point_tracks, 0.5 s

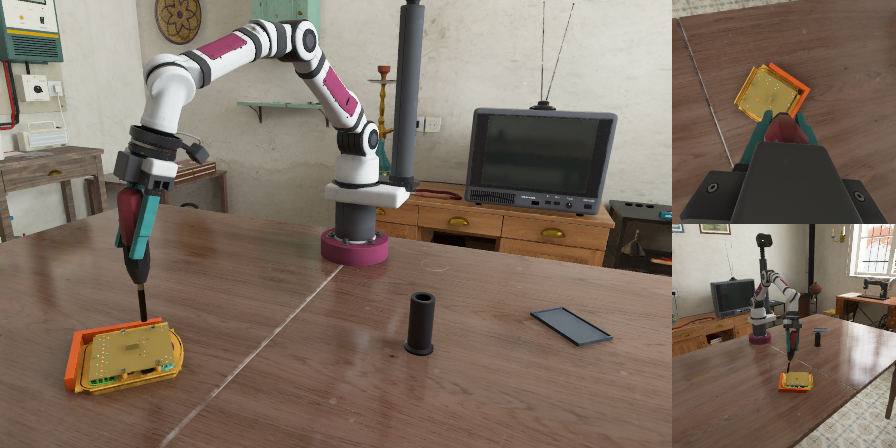R -304 31 667, -30 94 18, -75 -35 57, 33. Camera 416, 2 -95 -30
0: (147.9, 166.0, 0.646)
1: (138.1, 250.8, 0.652)
2: (120.4, 237.2, 0.682)

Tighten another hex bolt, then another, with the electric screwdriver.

0: (138.4, 162.9, 0.675)
1: (123.2, 242.1, 0.673)
2: (117.2, 238.9, 0.686)
